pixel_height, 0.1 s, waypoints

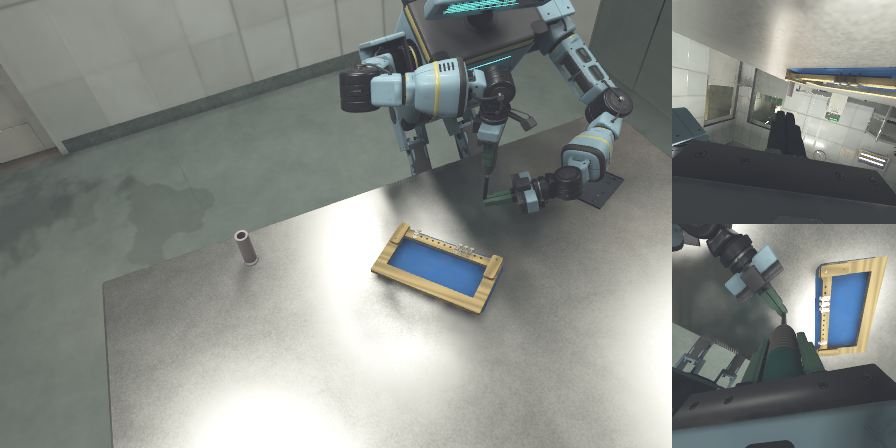R 276 934 1004, 1 100 -1, -41 0 -91, 36. L 287 1099 1003, -97 23 2, -2 0 -100, 1. Base. Camera 1197, -9 75 66, 99 12 0

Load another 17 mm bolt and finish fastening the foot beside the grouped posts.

R489155264500500500464 L487200097500500500499 B500500500
